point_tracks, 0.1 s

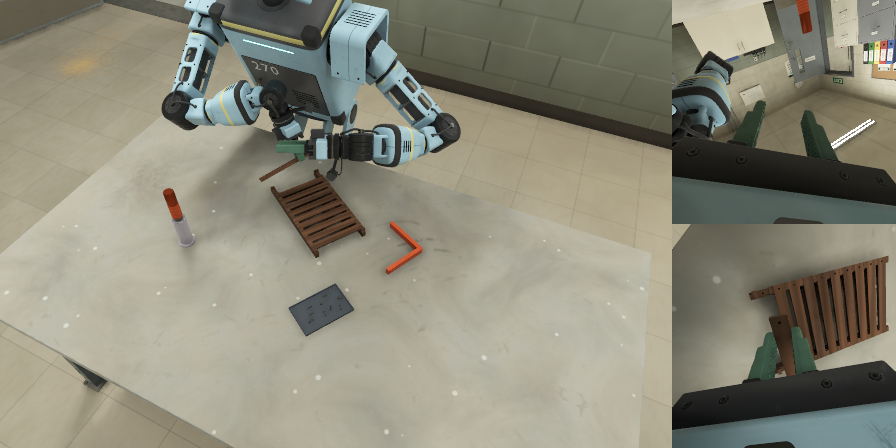R -115 -214 1483, 31 74 59, 44 44 -78, 20. L -143 -205 1258, -100 -1 1, -1 34 -94, 46. Base. Camera 1118, 0 -65 -76
0: (284.0, 120.9, 1.412)
1: (295.9, 152.4, 1.499)
2: (300.7, 156.6, 1.467)
10: (326.5, 145.7, 1.257)
11: (279.6, 147.7, 1.227)
12: (282.6, 143.2, 1.289)
base: (0.000, 0.000, 0.000)

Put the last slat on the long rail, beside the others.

0: (297.1, 127.3, 1.441)
1: (304.1, 159.8, 1.522)
2: (306.7, 162.2, 1.507)
10: (326.5, 145.7, 1.257)
11: (279.6, 147.7, 1.227)
12: (282.6, 143.1, 1.289)
